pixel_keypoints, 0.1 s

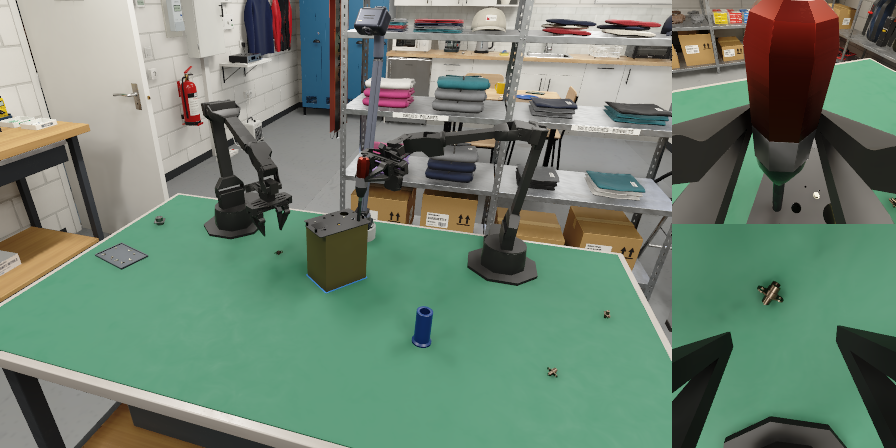R -206 17 1411, -1 88 47, -73 31 -60, 62. L 73 -126 1199, -69 55 -47, -70 -35 62, 33. Camera 1507, 0 -89 -45

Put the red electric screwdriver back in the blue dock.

R433455500445501500425513500 L552397497519425497531433501
